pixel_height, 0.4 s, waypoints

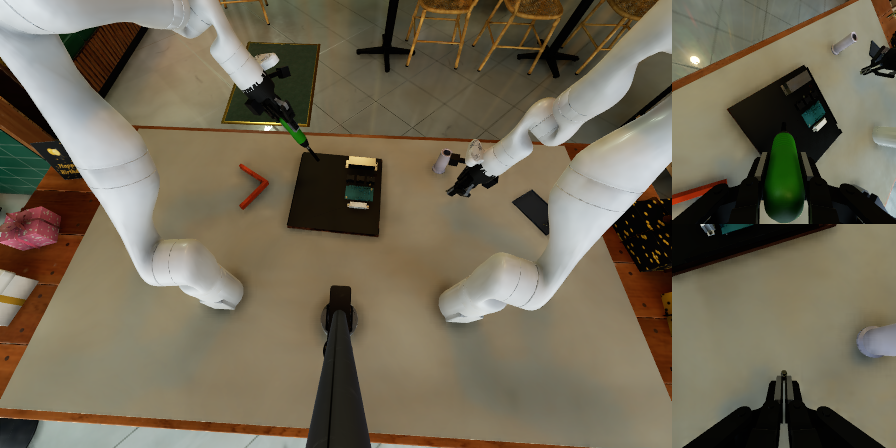R 379 729 486, -30 95 6, 38 6 92, 2. L -136 565 604, 49 87 -8, 67 -43 -60, 32. Camera 805, 0 89 45, 100 0 0

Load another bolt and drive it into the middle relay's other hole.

R409186076506494515498 L279147196499505488490
